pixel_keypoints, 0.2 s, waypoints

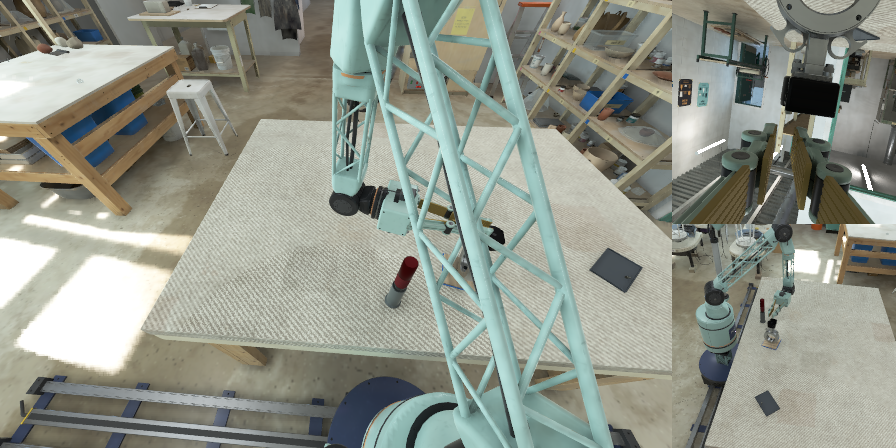R 352 8 577, 95 26 -20, 33 -72 61, 18. Base. Head 12 50. Camera 686, 0 -64 -77

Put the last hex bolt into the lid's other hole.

R591484498641511497640494497 B500500500
